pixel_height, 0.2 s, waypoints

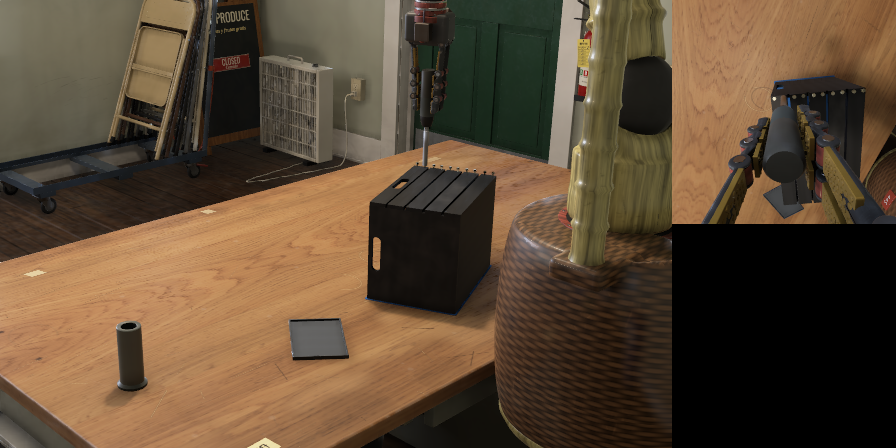R 192 435 1944, 1 100 0, 90 -1 -43, 30. Base. Camera 778, 0 34 94, 100 -1 0

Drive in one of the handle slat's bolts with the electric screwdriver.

R426102337500500500485
